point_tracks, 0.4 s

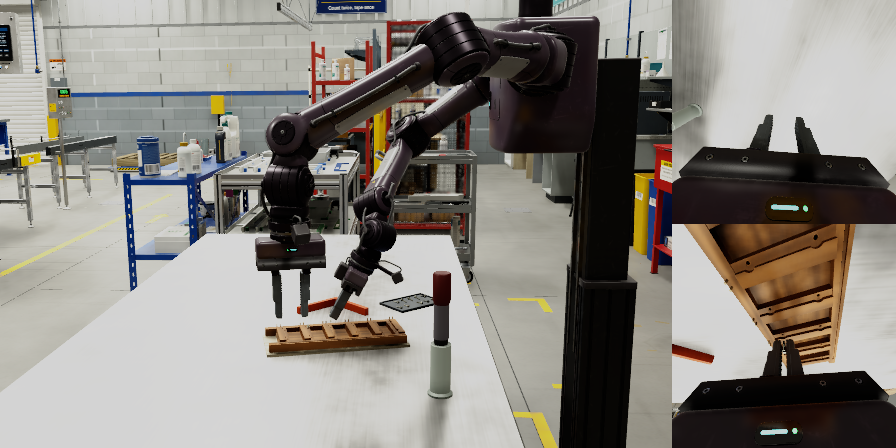R -1 206 1662, -47 87 17, -4 18 -98, 6. L -74 141 1184, 1 98 19, -98 4 -17, 31. Base. Camera 1336, -1 -98 -19
0: (358.7, 267.4, 1.641)
1: (334.6, 310.0, 1.675)
2: (334.2, 313.4, 1.649)
10: (288.8, 237.5, 1.161)
11: (275.1, 309.4, 1.179)
12: (305.8, 307.4, 1.188)
base: (0.000, 0.000, 0.000)

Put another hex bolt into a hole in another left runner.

0: (358.8, 268.4, 1.640)
1: (334.5, 311.2, 1.672)
2: (334.2, 313.9, 1.652)
10: (288.8, 237.3, 1.162)
11: (275.1, 309.2, 1.180)
12: (305.8, 307.2, 1.189)
